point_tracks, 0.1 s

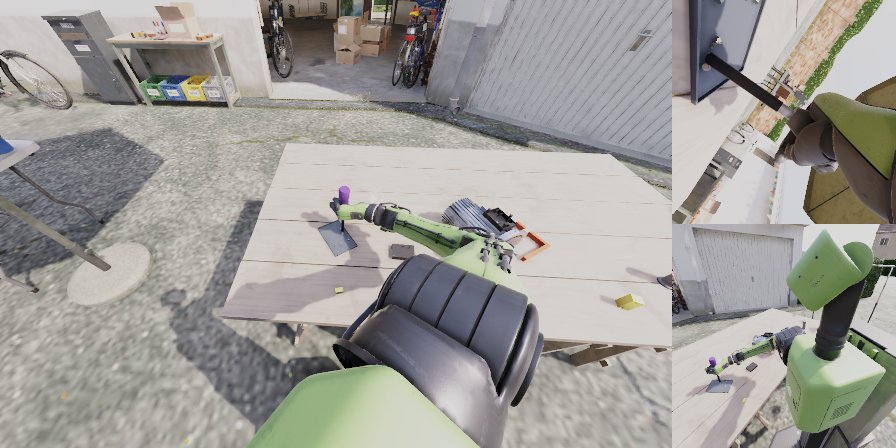R 5 -91 823, -43 -65 63, -90 39 -22, 0, tips 10 59 120, 19 46 119, 5 46 75, -9 35 64. Base. Head -48 50. Camera 695, 0 -64 -77
0: (352.1, 219.0, 0.748)
1: (338.9, 197.2, 0.825)
2: (334.0, 199.1, 0.821)
3: (0.010, 0.059, 0.120)
4: (0.019, 0.046, 0.119)
5: (0.005, 0.046, 0.075)
6: (-0.009, 0.035, 0.064)
base: (0.000, 0.000, 0.000)
head: (-0.838, 0.871)

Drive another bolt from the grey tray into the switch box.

0: (352.2, 218.9, 0.745)
1: (338.8, 197.2, 0.823)
2: (333.9, 199.2, 0.818)
3: (0.023, 0.085, 0.103)
4: (0.020, 0.037, 0.114)
5: (0.006, 0.045, 0.072)
6: (-0.009, 0.037, 0.061)
head: (-0.836, 0.872)
